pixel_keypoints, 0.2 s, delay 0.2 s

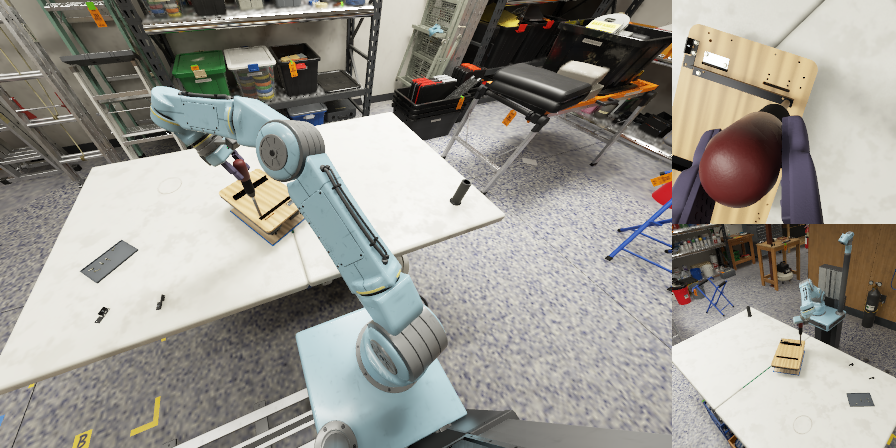R -271 -138 628, 48 61 63, -18 77 -61, 34. Base. Camera 709, 0 -62 -78

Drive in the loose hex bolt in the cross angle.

R368373505407419501400435509
